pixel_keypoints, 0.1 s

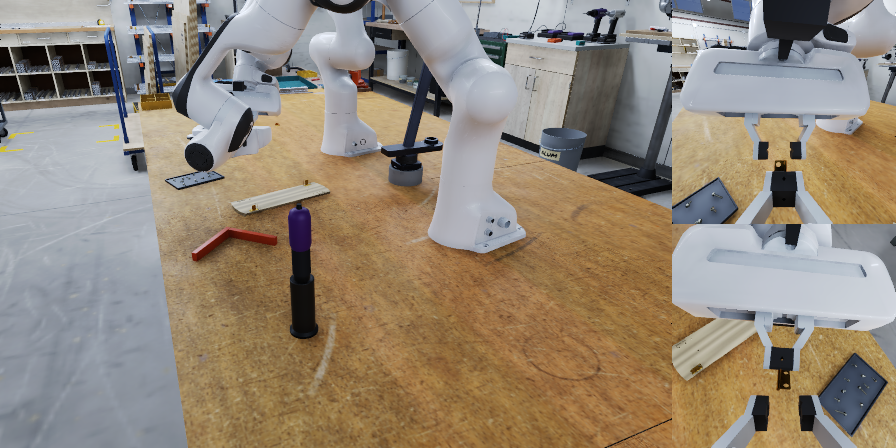R -260 -281 1343, -8 98 -20, -100 -8 4, 25. L -262 -259 1305, 14 -41 90, 99 5 -13, 0. Camera 509, 0 -90 -44

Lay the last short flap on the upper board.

R412284507415343507399341506 L390373491411361493401360494
